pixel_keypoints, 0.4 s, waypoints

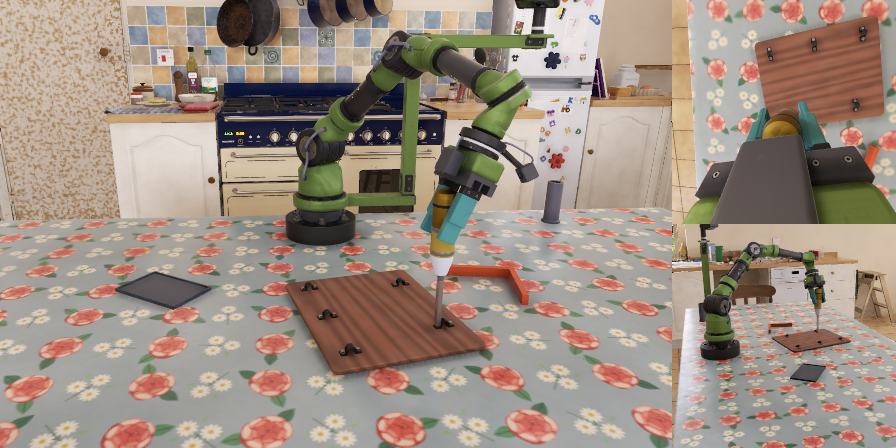R 155 8 817, -41 90 12, -31 -27 91, 41. Camera 433, 1 -95 -31

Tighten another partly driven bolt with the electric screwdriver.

R637401502605514524598508480
